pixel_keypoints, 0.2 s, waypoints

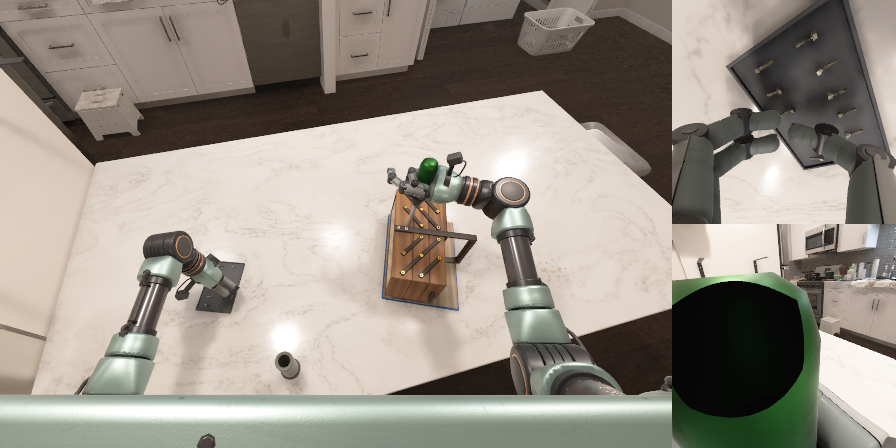R 117 -111 636, -94 -26 21, 34 -77 55, 0, tips 0 5 137, 12 -31 60, -12 -32 62. L -295 173 806, 23 52 83, -77 -43 48, 6, tips 0 12 129, 12 -11 131, -12 -11 130. Base. Head 0 56. Camera 785, 0 -56 -83

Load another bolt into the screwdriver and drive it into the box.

R607442501550427502552419502t500513493i499542461m501542458 L366567500389587502396597497t500500500i500500500m500500500 B500500500 E500500
